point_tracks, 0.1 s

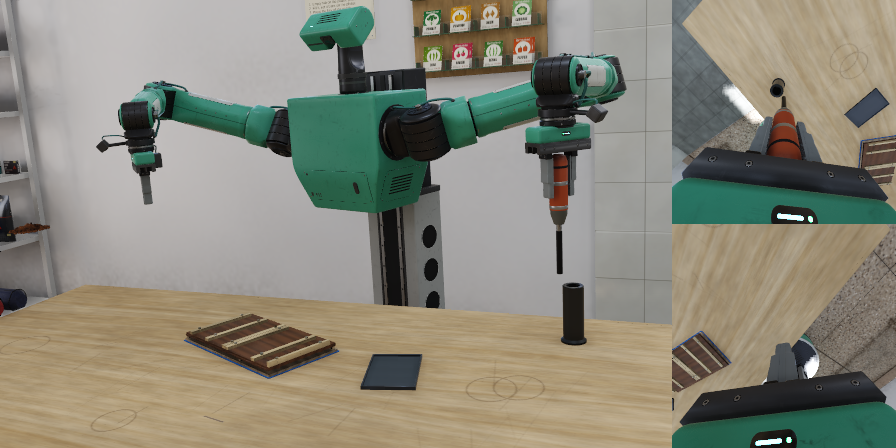R -473 -62 1810, 8 98 20, -35 -16 92, 0. L 414 -63 1339, 8 98 20, -94 14 -31, 34. Base. Camera 528, -8 -98 -19
0: (140.7, 150.8, 1.786)
1: (147.4, 198.9, 1.801)
2: (146.5, 197.9, 1.819)
10: (556.7, 124.5, 1.316)
11: (545.5, 191.1, 1.331)
12: (569.9, 187.5, 1.348)
base: (0.000, 0.000, 0.000)

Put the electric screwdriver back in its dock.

0: (140.7, 150.8, 1.787)
1: (147.3, 198.9, 1.801)
2: (146.5, 197.9, 1.820)
10: (568.8, 122.6, 1.314)
11: (565.4, 188.2, 1.334)
12: (574.5, 186.8, 1.341)
